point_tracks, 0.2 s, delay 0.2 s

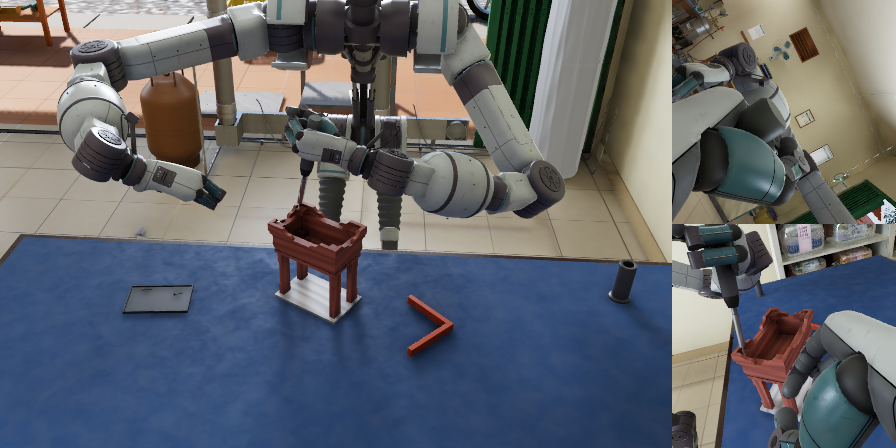R -279 -59 1503, 32 29 90, 88 26 -40, 3, tips 24 41 133, 27 75 135, 9 54 93. L -92 -237 1508, -51 -63 59, 84 -22 49, 0, tips 48 -80 126, 30 -52 81, 8 -50 81. Base. Camera 1803, 0 -83 -55
0: (177.4, 176.3, 1.395)
1: (202.1, 194.5, 1.508)
2: (210.5, 197.1, 1.499)
3: (0.024, 0.041, 0.133)
4: (0.027, 0.075, 0.135)
5: (0.009, 0.054, 0.093)
10: (320.1, 145.3, 1.437)
11: (296.6, 113.7, 1.513)
12: (288.6, 115.0, 1.503)
13: (0.048, -0.080, 0.126)
14: (0.030, -0.052, 0.081)
15: (0.008, -0.050, 0.081)
base: (0.000, 0.000, 0.000)

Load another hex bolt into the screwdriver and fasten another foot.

0: (177.3, 176.4, 1.395)
1: (202.1, 194.6, 1.507)
2: (210.4, 197.1, 1.498)
5: (0.008, 0.054, 0.093)
10: (321.0, 146.0, 1.436)
11: (297.5, 114.3, 1.512)
12: (289.5, 115.7, 1.502)
13: (0.044, -0.089, 0.119)
14: (0.030, -0.057, 0.070)
15: (0.008, -0.054, 0.074)
